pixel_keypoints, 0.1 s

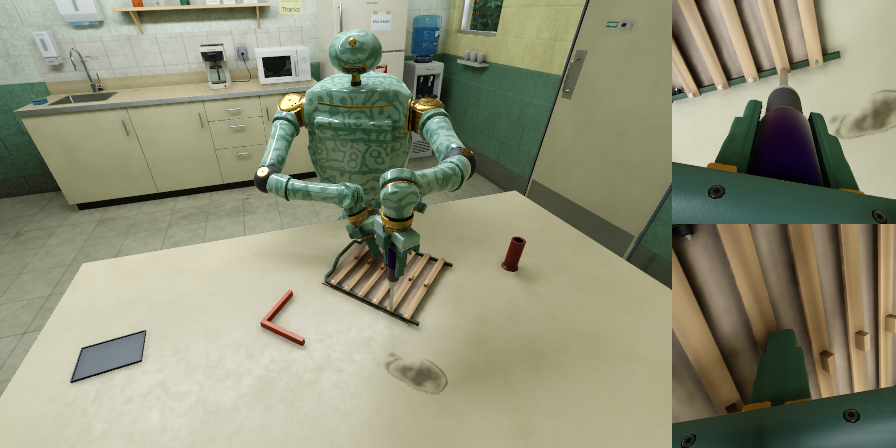R 132 93 1040, 45 87 23, 69 -17 -70, 0. L 140 103 781, 5 83 55, 47 47 -75, 36. Base. Camera 692, -3 -83 -55

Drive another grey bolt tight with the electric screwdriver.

R524496503537544504542543504 L560495492562566497552550488 B500500500
